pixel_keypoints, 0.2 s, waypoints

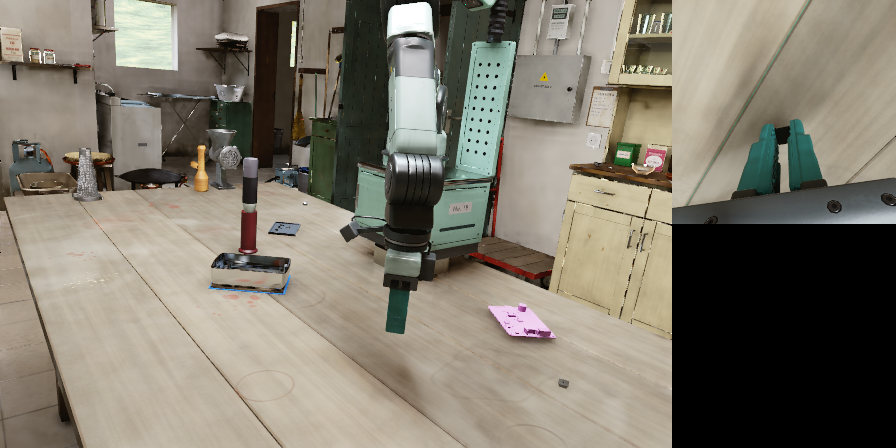R 93 151 776, -8 96 27, 18 -25 95, 14. Camera 420, 8 -96 -27

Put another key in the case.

R522506583511613586518605574
